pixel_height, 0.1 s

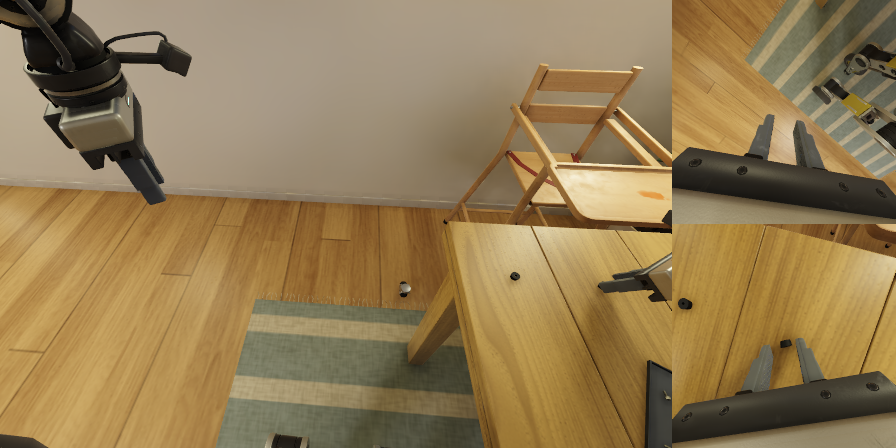R 541 501 273, -17 93 34, 90 0 43, 32. L -236 253 278, 0 100 0, 42 0 -91, 27. Base. Head 5 50. Camera 536, 0 77 64, 100 0 0

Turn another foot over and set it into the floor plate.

R612278036477500489500 L152184282 B500500500
